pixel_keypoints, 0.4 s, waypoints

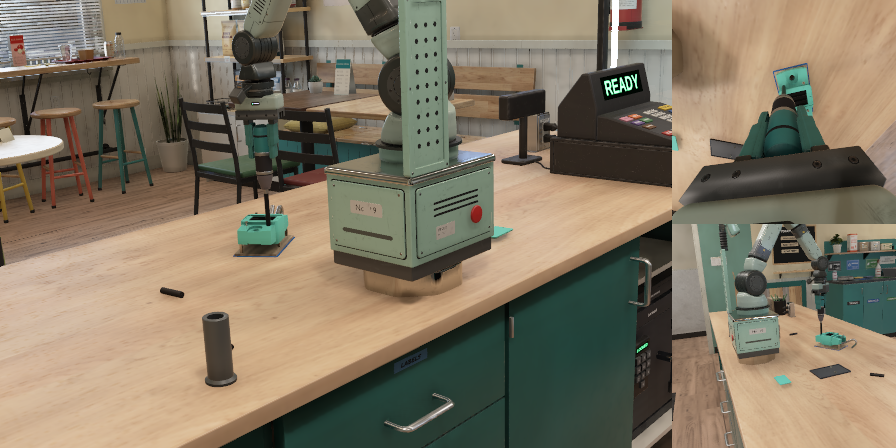R -157 -155 1887, 6 96 26, -97 -1 25, 36. Camera 552, -5 -97 -26

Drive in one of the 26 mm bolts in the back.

R422310500431394503422394498
